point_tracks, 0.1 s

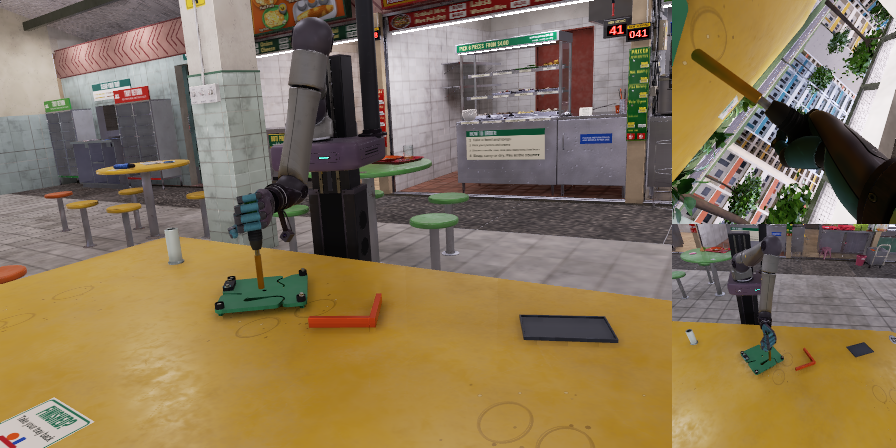R -232 4 1077, -87 24 -42, 47 20 -86, 0, tips 35 64 102, 20 39 66, 6 39 66, -10 35 61, -23 35 55. Base. Camera 421, -8 -97 -22
0: (275.5, 211.5, 1.128)
1: (220.0, 223.8, 1.086)
2: (222.8, 225.8, 1.068)
3: (0.035, 0.064, 0.102)
4: (0.020, 0.039, 0.066)
5: (0.006, 0.039, 0.066)
6: (-0.010, 0.035, 0.061)
7: (-0.023, 0.035, 0.055)
base: (0.000, 0.000, 0.000)

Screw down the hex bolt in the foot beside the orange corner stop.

0: (289.5, 210.4, 1.116)
1: (232.7, 220.8, 1.099)
2: (233.6, 223.2, 1.080)
3: (0.034, 0.065, 0.102)
4: (0.021, 0.046, 0.059)
5: (0.005, 0.045, 0.057)
6: (-0.010, 0.044, 0.055)
7: (-0.021, 0.041, 0.050)
